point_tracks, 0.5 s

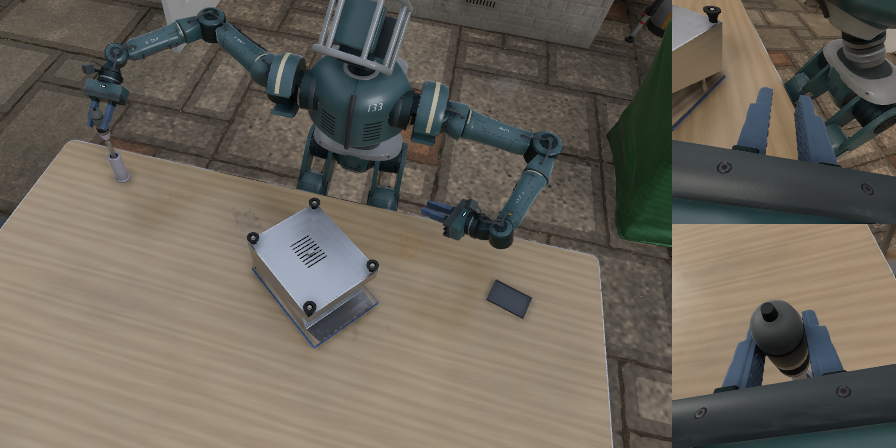R -687 -287 1495, -23 97 -7, -97 -22 9, 32. L 255 -43 1426, -79 -33 51, 59 -61 53, 22. Base. Camera 1332, 6 -58 -81
0: (107.5, 83.7, 1.503)
1: (105.3, 125.2, 1.492)
2: (88.4, 121.5, 1.497)
10: (468.0, 221.6, 1.364)
11: (431.4, 202.8, 1.437)
12: (423.9, 211.8, 1.415)
base: (0.000, 0.000, 0.000)

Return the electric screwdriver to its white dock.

0: (114.1, 101.0, 1.557)
1: (107.0, 140.0, 1.547)
2: (100.6, 138.6, 1.549)
10: (468.0, 221.6, 1.365)
11: (431.5, 202.8, 1.437)
12: (423.9, 211.7, 1.415)
